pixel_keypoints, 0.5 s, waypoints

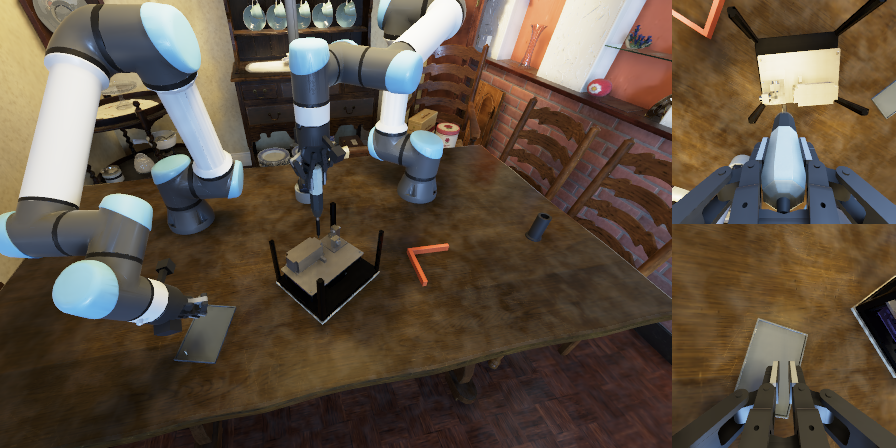R -316 197 680, 13 38 91, 95 -31 -1, 10. L -51 -114 753, 0 75 66, -75 44 -50, 32. Camera 1446, 0 -76 -66

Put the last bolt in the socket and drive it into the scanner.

R324642498338692442352680464 L476361499473434502486425496
